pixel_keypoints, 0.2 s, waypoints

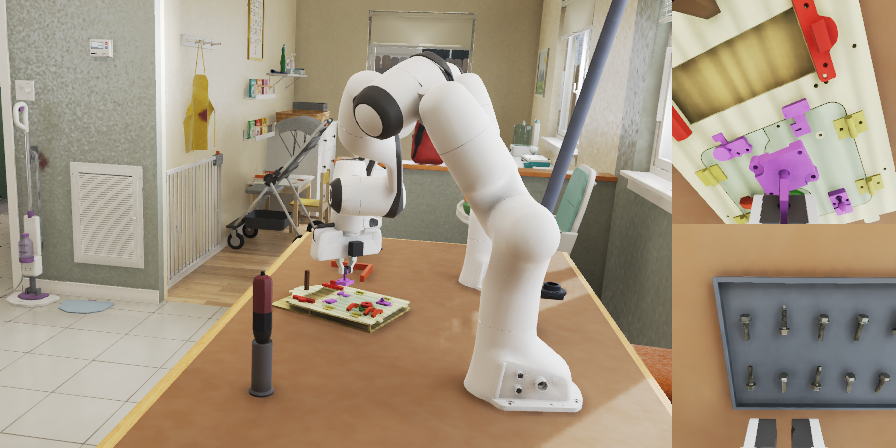R 71 55 2294, -4 98 21, 79 -10 61, 9. L 25 117 1735, -4 98 20, 83 -8 55, 4. Camera 590, 4 -98 -22

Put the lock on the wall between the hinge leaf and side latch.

R521471500515523499524521501 L513509511512574510508576512
